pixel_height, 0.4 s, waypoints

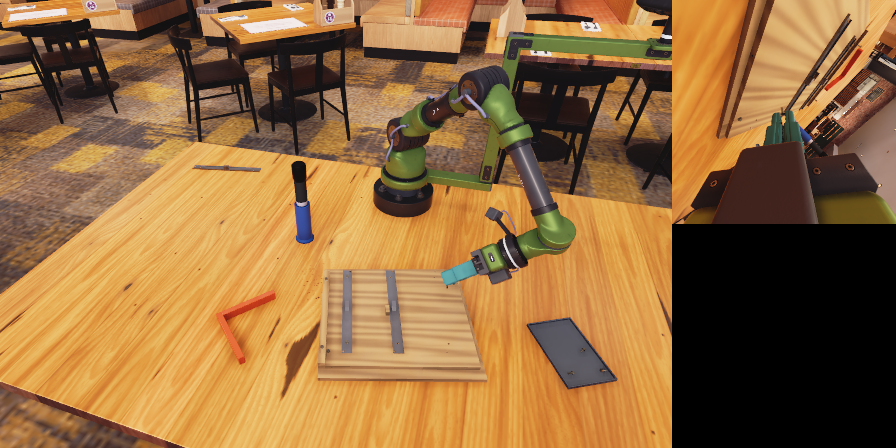R 224 648 663, -78 61 14, -56 -57 -60, 6. Camera 720, -1 60 80, 100 2 0

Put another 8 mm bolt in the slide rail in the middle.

R418267072544465512494
